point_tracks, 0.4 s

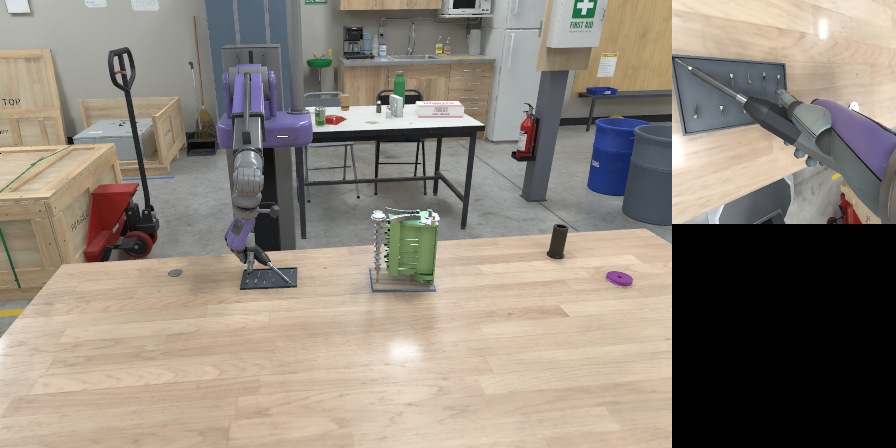R -227 85 1321, 26 52 82, -61 74 -27, 0, tips 66 96 79, 21 45 89, 5 37 84, -11 33 79, -28 41 74. Base. Camera 659, -1 -91 -42
0: (235.3, 231.8, 1.223)
1: (256.2, 250.5, 1.324)
2: (251.5, 255.9, 1.318)
3: (0.066, 0.096, 0.079)
4: (0.021, 0.045, 0.089)
5: (0.005, 0.037, 0.084)
6: (-0.011, 0.033, 0.079)
7: (-0.028, 0.041, 0.074)
base: (0.000, 0.000, 0.000)

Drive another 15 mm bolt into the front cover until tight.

0: (236.7, 232.4, 1.222)
1: (257.4, 251.3, 1.322)
2: (252.7, 256.7, 1.317)
3: (0.064, 0.095, 0.080)
4: (0.021, 0.044, 0.086)
5: (0.005, 0.036, 0.079)
6: (-0.011, 0.032, 0.074)
7: (-0.028, 0.040, 0.073)
